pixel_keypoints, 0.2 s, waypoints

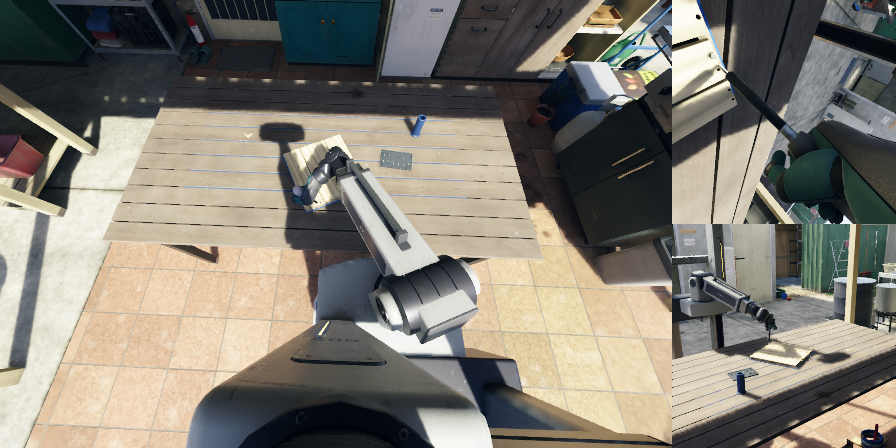R -172 -106 854, -93 1 36, 3 100 4, 0, tips 35 64 103, 19 32 74, 5 29 74, -8 26 69, -20 27 70. Base. Camera 884, 0 -36 -93

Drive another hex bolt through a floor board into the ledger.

R482454500454453501454461501t499501499i500500499m500500500r499502484l503500480 B500500500
